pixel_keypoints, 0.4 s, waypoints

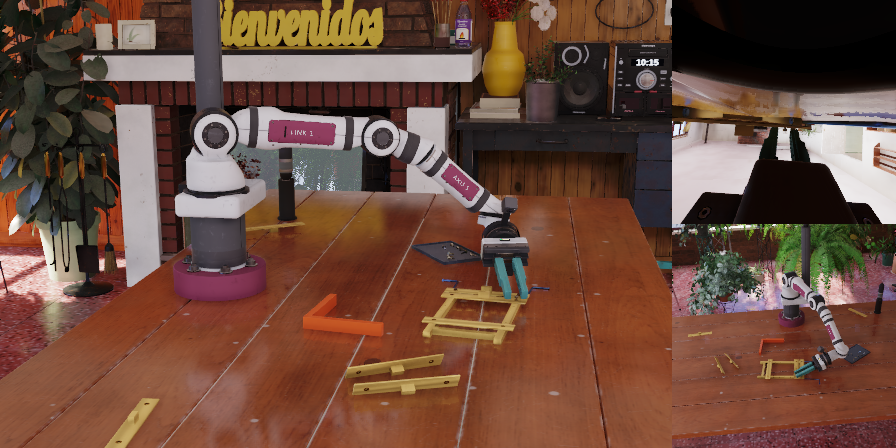R 307 115 1629, 0 54 -84, 100 -2 -1, 16. Camera 514, -1 -97 -23

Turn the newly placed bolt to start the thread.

R666537499666597500687596500
